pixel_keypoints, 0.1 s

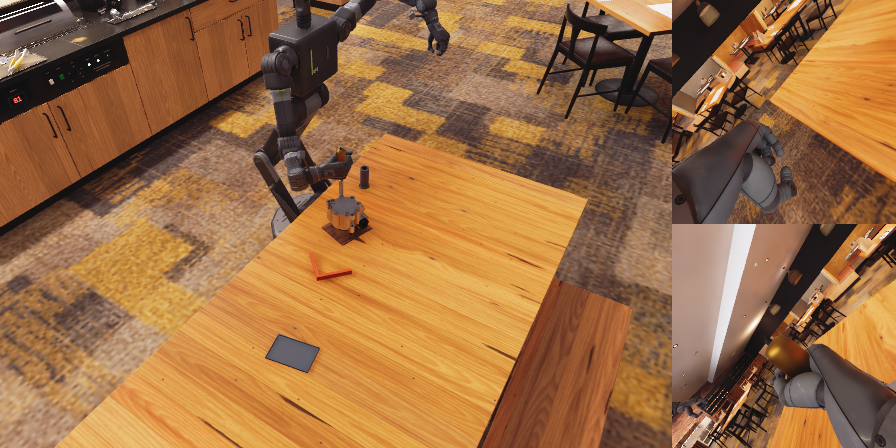R 51 -264 1897, 55 -62 56, 83 30 -47, 0, tips 35 64 102, 20 38 68, 5 37 67, -9 33 62, -22 32 59. L 451 -766 2283, 2 74 67, -59 -53 60, 7, tips 18 -31 106, 18 -63 108, 6 -44 74, -10 -40 66, -21 -39 60. Base. Camera 1383, -2 -74 -67

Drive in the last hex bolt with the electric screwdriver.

R495423502510394501515397501t499502499i501506488m499509490r498511492l499509488 L601208500597246498599248502t500500499i500501500m500500500r500500500l500500500 B500500500
